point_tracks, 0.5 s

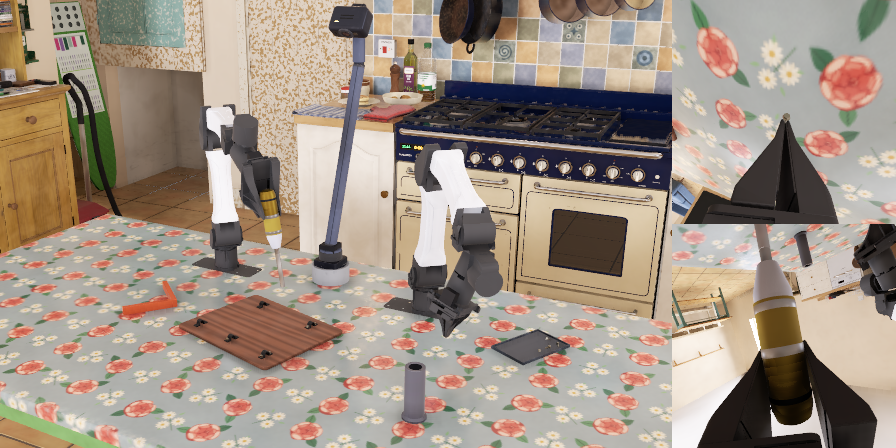R -145 -24 1814, 42 59 -69, 91 -21 37, 36. L 237 230 1738, -37 88 28, 74 46 -48, 1. Camera 1600, -1 -95 -32
0: (250.9, 182.2, 1.897)
1: (257.8, 214.9, 1.804)
2: (281.5, 209.6, 1.824)
10: (470.2, 282.4, 1.704)
11: (450.8, 334.0, 1.732)
12: (442.6, 328.6, 1.743)

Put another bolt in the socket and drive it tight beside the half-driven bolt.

0: (251.1, 181.9, 1.897)
1: (260.3, 213.9, 1.805)
2: (279.7, 209.5, 1.822)
10: (421.0, 288.2, 1.706)
11: (393.3, 332.1, 1.751)
12: (385.6, 326.9, 1.751)
